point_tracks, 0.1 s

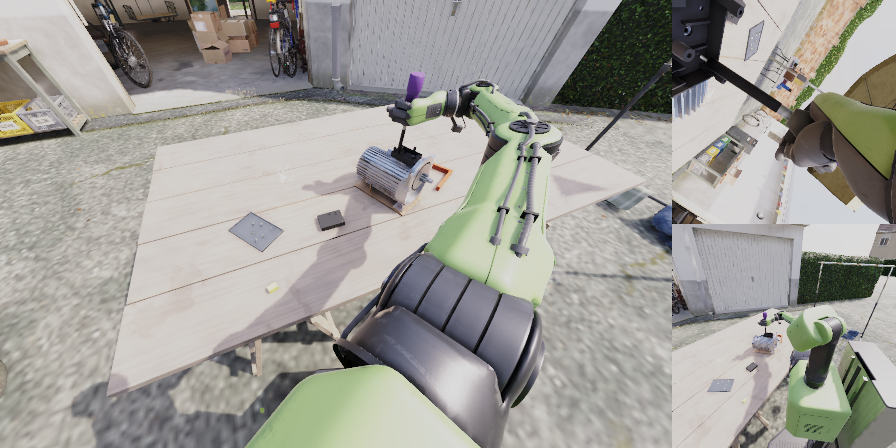R 161 -333 649, -70 -47 53, -70 60 -38, 0, tips 11 60 118, 20 49 119, 6 44 75, -9 36 66. Base. Head -48 50. Camera 559, 0 -64 -77
0: (428.9, 117.0, 0.585)
1: (392.6, 106.5, 0.652)
2: (388.4, 109.3, 0.645)
3: (0.011, 0.060, 0.118)
4: (0.020, 0.049, 0.119)
5: (0.006, 0.044, 0.075)
6: (-0.009, 0.036, 0.066)
base: (0.000, 0.000, 0.000)
head: (-0.838, 0.871)

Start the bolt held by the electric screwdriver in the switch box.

0: (428.6, 117.1, 0.584)
1: (392.4, 106.8, 0.652)
2: (388.2, 109.6, 0.645)
3: (0.019, 0.080, 0.106)
4: (0.020, 0.036, 0.112)
5: (0.006, 0.043, 0.072)
6: (-0.009, 0.038, 0.062)
head: (-0.836, 0.872)
